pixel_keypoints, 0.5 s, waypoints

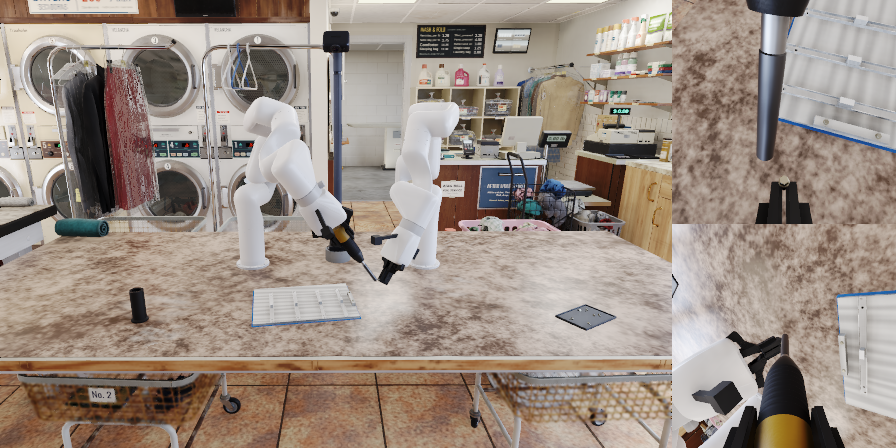R 17 32 1279, 56 69 46, -82 52 23, 36. L 151 156 1369, -47 88 2, -42 -24 87, 2. Camera 627, 0 -96 -27

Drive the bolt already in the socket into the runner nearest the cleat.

R480471500508512503502518497 L567523500548575497549576503
